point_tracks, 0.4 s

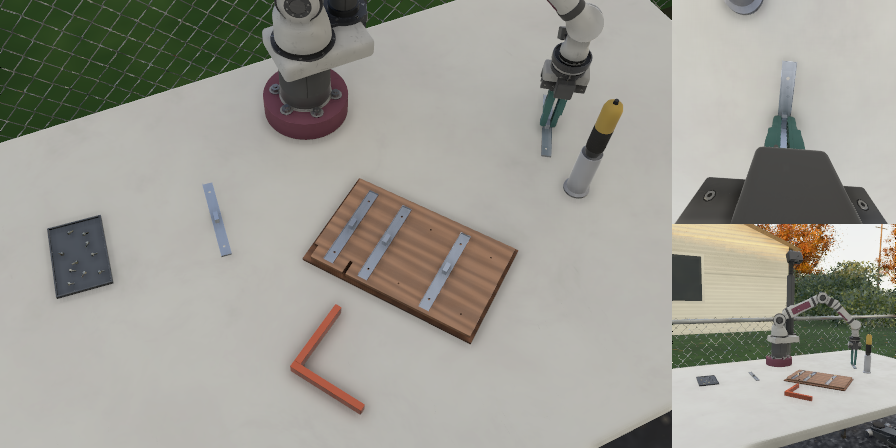R 423 -207 1411, 0 56 83, -98 -15 10, 7. Camera 1071, 0 -56 -83
0: (564.2, 74.5, 1.312)
1: (555.0, 119.9, 1.410)
2: (541.0, 118.0, 1.413)

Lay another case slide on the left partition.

0: (564.8, 73.3, 1.309)
1: (553.5, 118.6, 1.407)
2: (543.2, 117.2, 1.409)
